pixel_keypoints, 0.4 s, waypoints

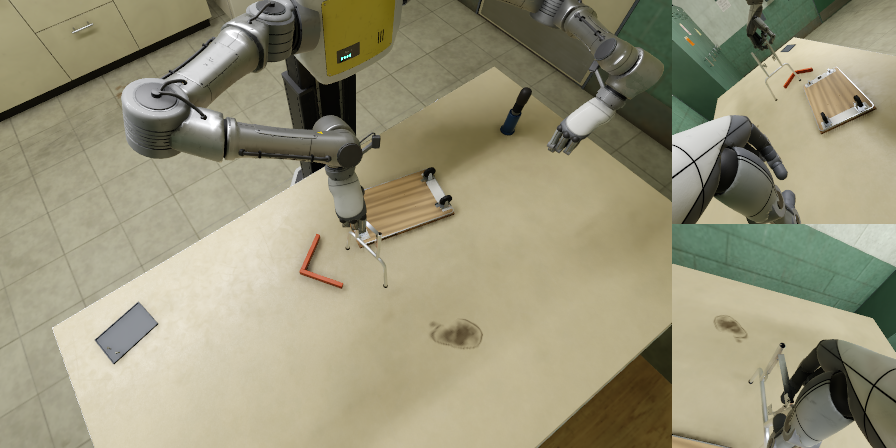R 58 -21 1008, 16 28 95, 13 94 -30, 5, tips 17 36 122, 18 66 124, 6 47 80, -11 43 71. L 590 -204 1094, 5 47 88, 83 -51 23, 5, tips 17 -36 122, 19 -67 124, 7 -47 80, -11 -44 71. Base. Camera 1894, -5 -47 -88

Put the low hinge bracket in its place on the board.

R501497482503523480507536478t500499500i500499499m500500500r500500500 L742336500725379501716388499t500500500i500500500m500500500r499500499 B500500500
